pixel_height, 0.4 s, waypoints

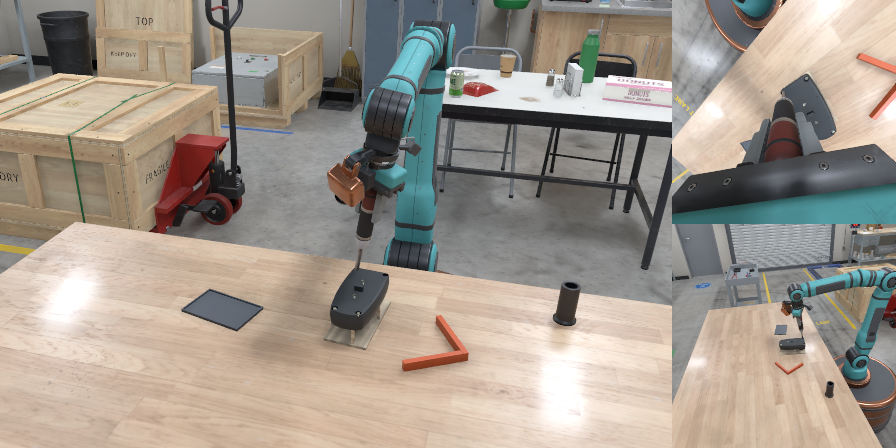R 72 556 1181, -12 98 18, 74 22 -64, 33. Camera 787, 1 44 90, 100 -1 0

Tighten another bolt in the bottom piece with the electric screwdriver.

R371203235482498504467
